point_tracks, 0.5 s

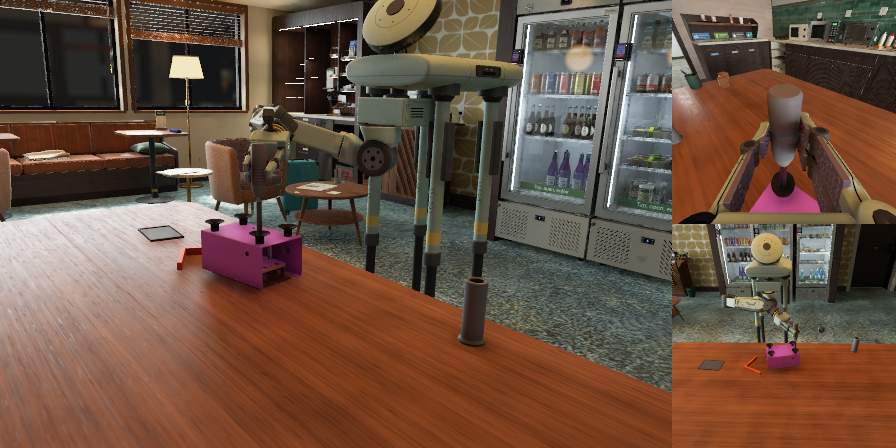R -161 -113 1105, -9 55 -83, -100 -5 8, 31. Base. Camera 419, 2 -97 -24
0: (269.1, 144.7, 1.205)
1: (270.1, 169.5, 1.103)
2: (245.9, 168.5, 1.107)
base: (0.000, 0.000, 0.000)

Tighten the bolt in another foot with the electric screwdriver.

0: (268.9, 141.8, 1.202)
1: (262.5, 166.6, 1.102)
2: (253.0, 166.2, 1.104)
